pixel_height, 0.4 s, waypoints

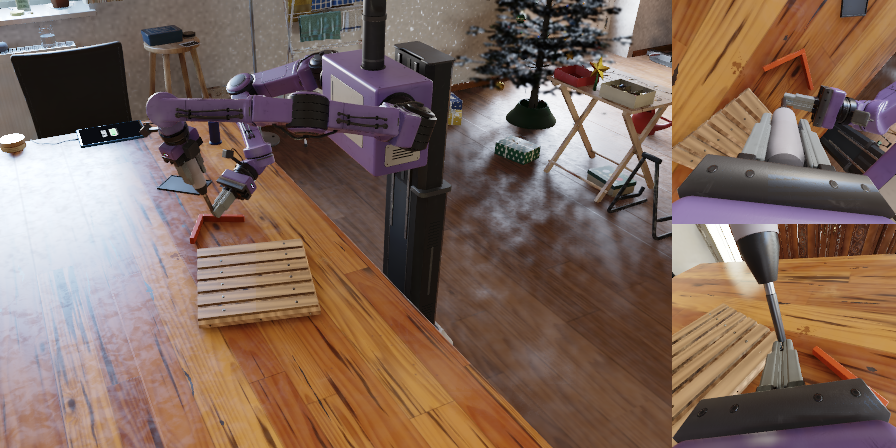R -326 888 1535, -51 44 -74, -82 0 57, 3. L -362 750 1485, 17 94 29, 53 -34 78, 37. Base. Camera 987, 0 52 86, 100 0 0

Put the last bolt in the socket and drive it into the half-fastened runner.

R216210097499500501497 L194173235501500499490 B500500500
